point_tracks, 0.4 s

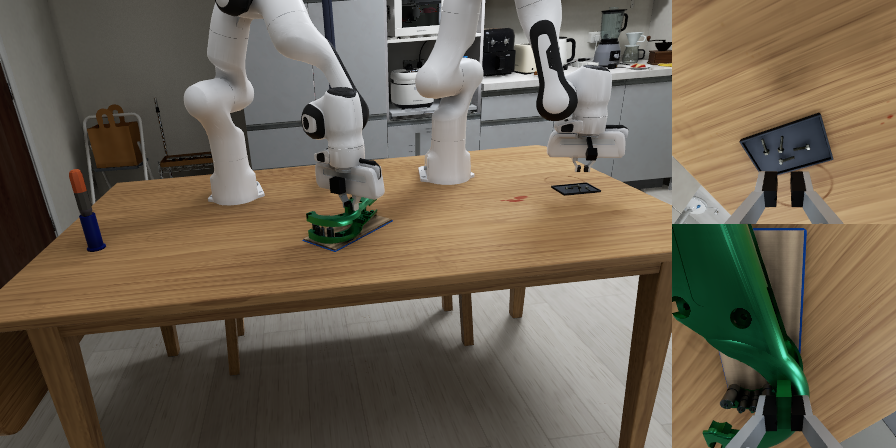R 37 -50 1227, 8 92 39, 73 21 -65, 10. L 724 -165 1416, 7 92 39, -96 -5 28, 11. Camera 519, -7 -92 -38
0: (346.1, 157.7, 1.181)
1: (345.2, 202.3, 1.237)
2: (354.0, 204.5, 1.218)
10: (587.0, 126.0, 1.369)
11: (575.7, 166.6, 1.420)
12: (587.2, 166.8, 1.412)

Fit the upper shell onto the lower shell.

0: (346.2, 157.4, 1.180)
1: (346.7, 202.4, 1.234)
2: (352.6, 203.9, 1.220)
10: (587.1, 132.3, 1.385)
11: (575.8, 172.3, 1.435)
12: (587.2, 172.5, 1.427)
